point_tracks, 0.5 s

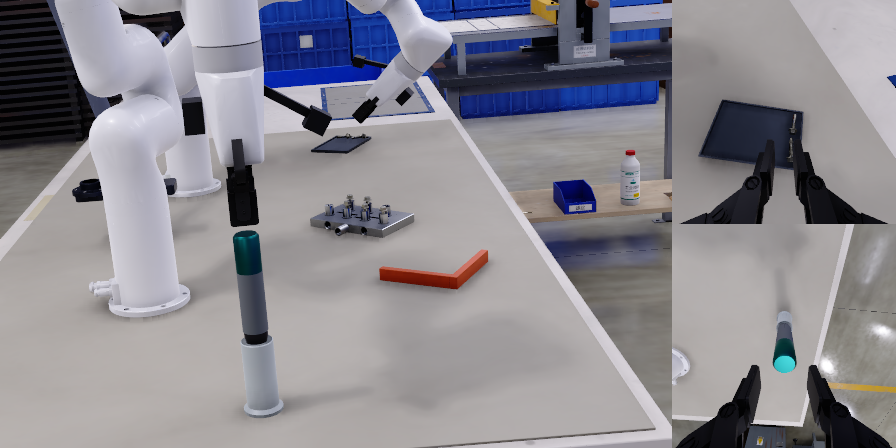R -107 -29 1195, 7 95 30, 12 29 -95, 50. L 70 -275 2562, -64 62 47, 28 -38 88, 20. Camera 588, -7 -95 -30
0: (230.7, 93.3, 1.159)
1: (240.1, 189.6, 1.228)
2: (242.3, 206.1, 1.162)
10: (396.3, 76.5, 2.506)
11: (365.7, 107.8, 2.580)
12: (361.5, 112.3, 2.545)

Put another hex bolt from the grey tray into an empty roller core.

0: (230.8, 93.2, 1.159)
1: (240.2, 189.5, 1.228)
2: (242.5, 206.0, 1.162)
10: (396.9, 81.9, 2.521)
11: (366.1, 111.7, 2.596)
12: (362.1, 116.9, 2.561)
